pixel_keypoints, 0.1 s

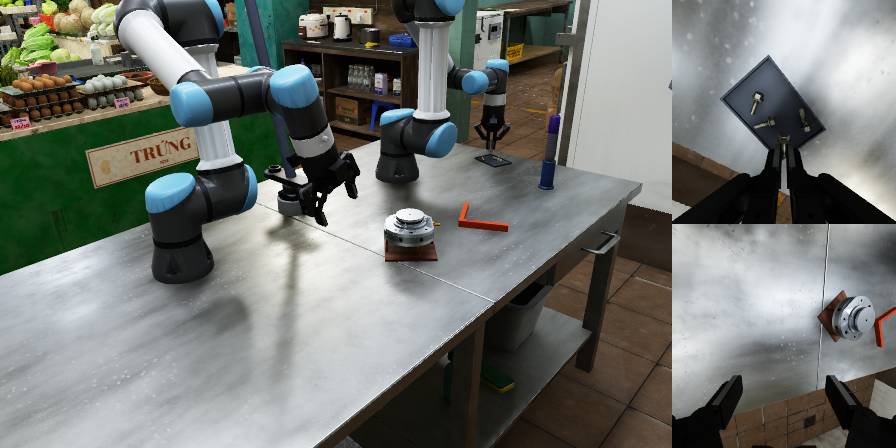R 3 -35 1093, 28 73 63, 66 -62 43, 85. L 568 -293 1985, 4 90 43, -97 -7 24, 5. Camera 673, -4 -90 -43

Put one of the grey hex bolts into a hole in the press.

R483402500 L654331501649380499655379502
